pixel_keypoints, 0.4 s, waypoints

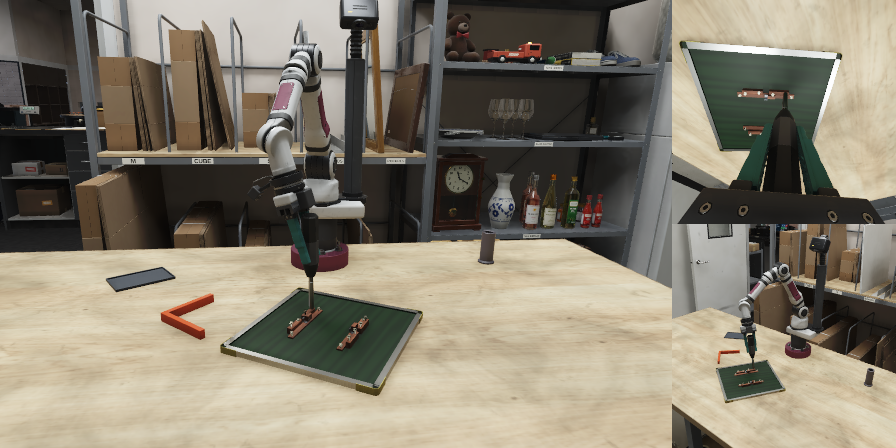R -54 63 943, 28 94 19, 42 -30 86, 33. Camera 1212, 2 -97 -25

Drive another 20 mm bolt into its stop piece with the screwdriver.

R435488419461565473466554441
